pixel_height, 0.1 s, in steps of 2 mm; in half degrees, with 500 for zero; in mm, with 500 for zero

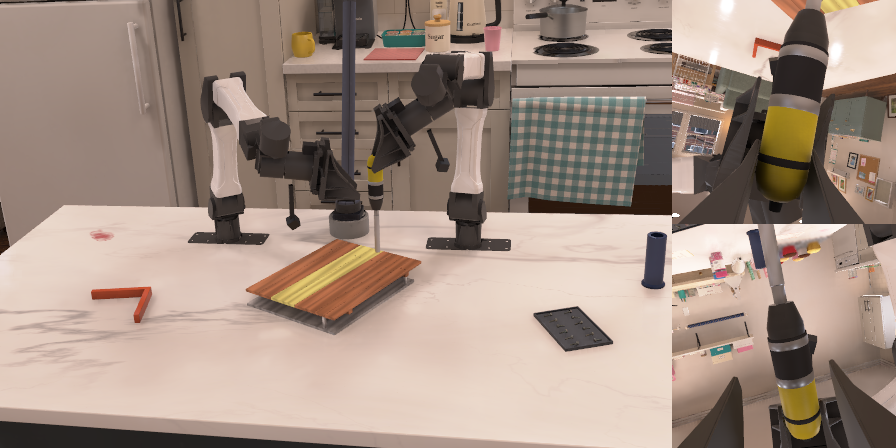R -3 635 1723, 98 18 8, -8 0 100, 59. L 48 585 1731, -87 49 -7, 10 3 -100, 32. Camera 1634, -2 38 93, 100 6 0

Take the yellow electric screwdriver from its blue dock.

R354190500500499500497 L375164525500500500495
